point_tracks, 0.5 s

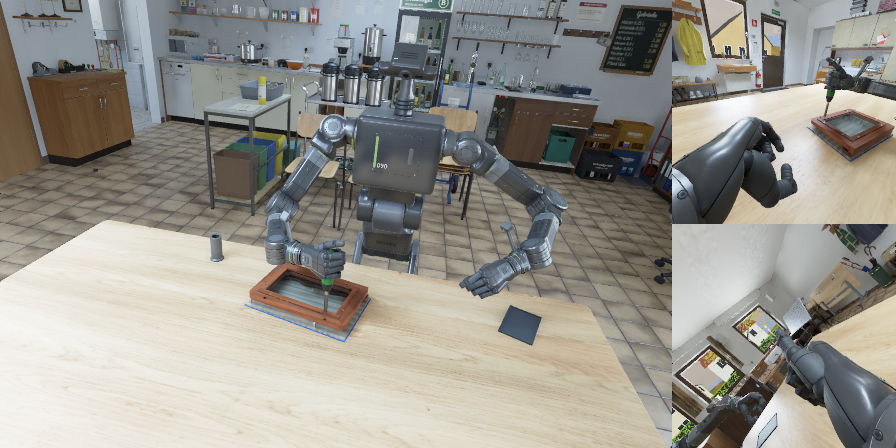R 45 79 1052, 99 -5 15, 16 31 -94, 0, tips 65 95 79, 23 36 64, 5 32 60, -11 30 59, -28 35 68. L 351 171 1131, -72 47 52, 53 -11 84, 9, tips 18 -30 106, 18 -64 108, 6 -43 74, -10 -41 66, -21 -39 59. Base. Camera 779, 7 -89 -45
0: (306.6, 256.3, 1.034)
1: (351.6, 251.9, 1.061)
2: (353.2, 254.8, 1.043)
3: (0.065, 0.095, 0.079)
4: (0.023, 0.036, 0.064)
5: (0.005, 0.032, 0.060)
6: (-0.011, 0.030, 0.059)
7: (-0.028, 0.035, 0.068)
10: (499.8, 266.3, 1.069)
11: (461.5, 282.8, 1.143)
12: (458.7, 285.3, 1.118)
13: (0.018, -0.030, 0.106)
14: (0.018, -0.064, 0.108)
15: (0.006, -0.043, 0.074)
16: (-0.010, -0.041, 0.066)
17: (-0.021, -0.039, 0.059)
base: (0.000, 0.000, 0.000)

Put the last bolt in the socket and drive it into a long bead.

0: (306.6, 257.0, 1.033)
1: (351.7, 252.0, 1.059)
2: (353.2, 255.0, 1.041)
3: (0.064, 0.096, 0.080)
4: (0.023, 0.038, 0.062)
5: (0.005, 0.037, 0.056)
6: (-0.012, 0.033, 0.055)
7: (-0.027, 0.036, 0.064)
10: (499.5, 266.1, 1.069)
11: (461.3, 282.7, 1.143)
12: (458.5, 285.2, 1.118)
13: (0.018, -0.029, 0.106)
14: (0.018, -0.065, 0.108)
15: (0.006, -0.043, 0.075)
17: (-0.021, -0.039, 0.060)
